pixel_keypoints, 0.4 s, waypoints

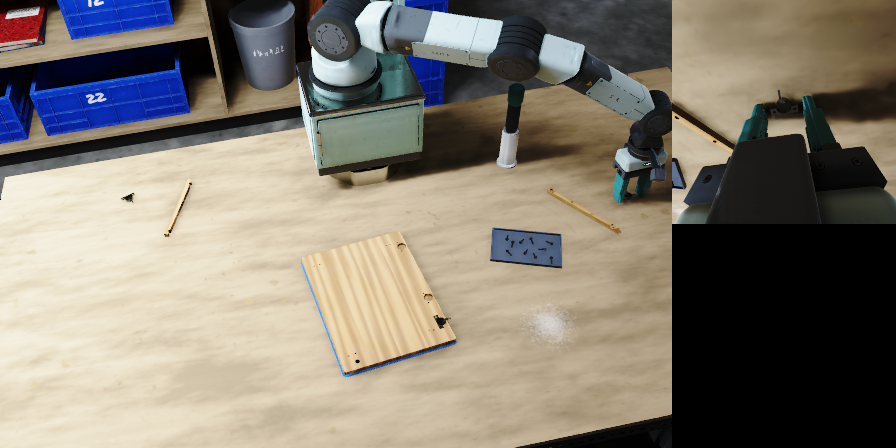R 666 -71 1634, 6 70 71, 97 -21 12, 46. Camera 1173, -6 -70 -71

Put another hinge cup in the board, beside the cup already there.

R803393501785456502796452499
